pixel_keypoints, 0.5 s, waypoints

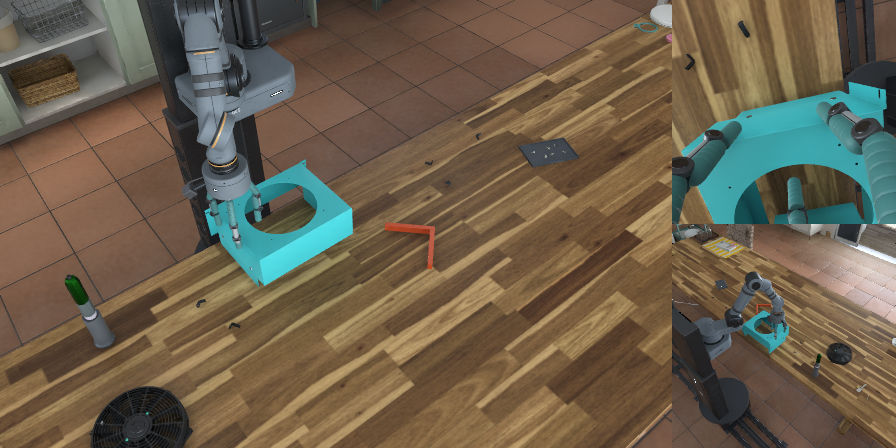R -235 9 1475, 4 69 72, -92 -25 30, 96. Base. Camera 1205, -4 -69 -72

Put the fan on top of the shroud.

R398453452431520453383498458
